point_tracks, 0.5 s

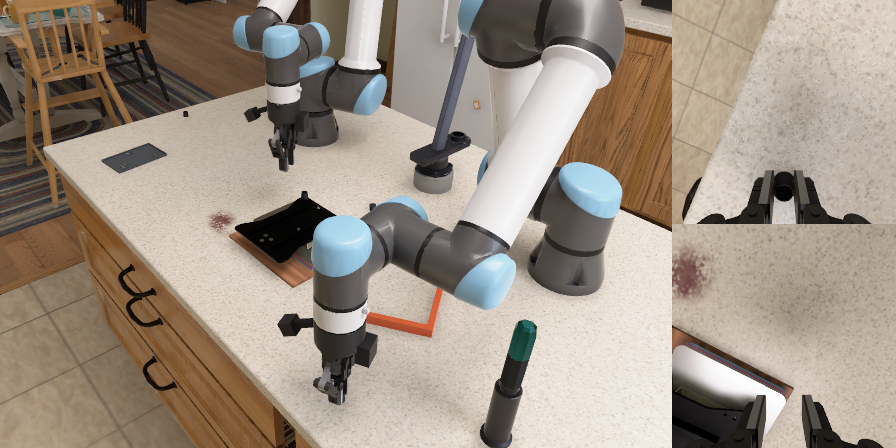R -116 -155 1349, 0 83 56, 33 -53 78, 28. L 4 252 892, -1 83 56, 41 -51 76, 15. Camera 761, 1 -82 -57
0: (283.2, 109.3, 1.282)
1: (281.4, 161.8, 1.330)
2: (289.6, 152.7, 1.368)
10: (338.6, 329.6, 0.824)
11: (341.9, 377.2, 0.905)
12: (332.8, 393.6, 0.879)

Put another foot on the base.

0: (256.5, 94.5, 1.367)
1: (255.4, 144.1, 1.417)
2: (263.9, 135.9, 1.454)
10: (322.4, 268.2, 0.841)
11: (326.6, 321.4, 0.920)
12: (318.6, 333.5, 0.897)
